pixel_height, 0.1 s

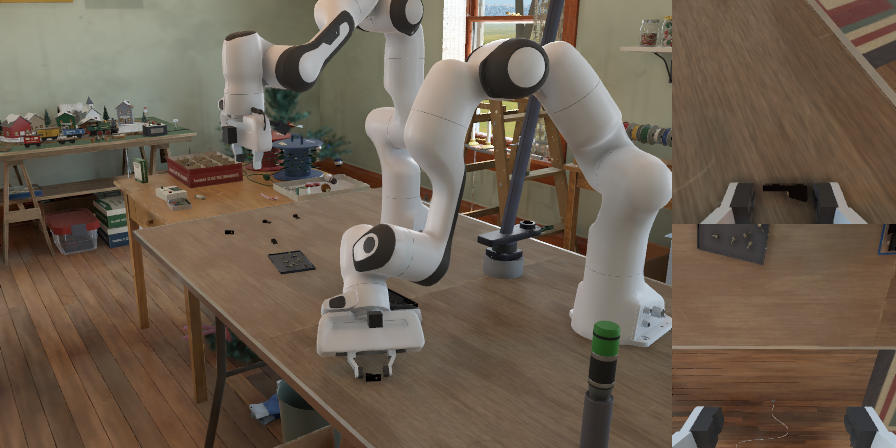R -211 311 1520, 0 100 0, 53 0 -85, 80. L 57 619 1085, 6 71 -70, -100 -1 -9, 38. Camera 635, -1 30 96, 100 2 0

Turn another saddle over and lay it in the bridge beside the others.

R247159325 L372370016500500499482
